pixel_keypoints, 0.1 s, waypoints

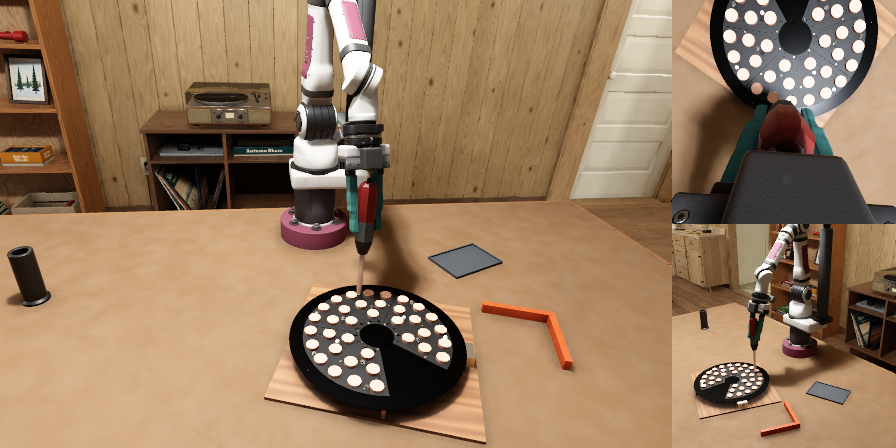R 52 0 749, 4 98 21, -94 10 -32, 32. Camera 520, 4 -89 -46

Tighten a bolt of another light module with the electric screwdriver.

R527396498539495497519499502
